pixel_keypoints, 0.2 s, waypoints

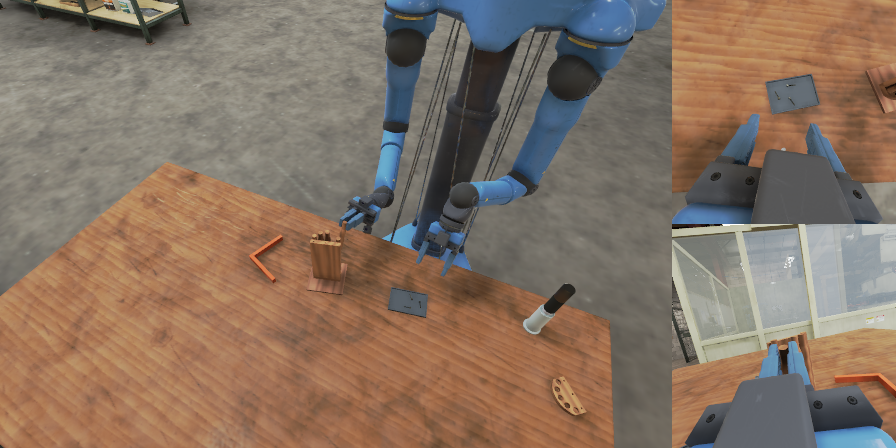R 30 -2 1025, -58 40 -71, -80 -45 40, 14. L 285 123 1026, -31 90 30, -82 -42 40, 68. Base. Camera 1724, -1 -65 -76

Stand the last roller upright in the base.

R528474484510503493504498487 L611506500581550500608570500 B500500500
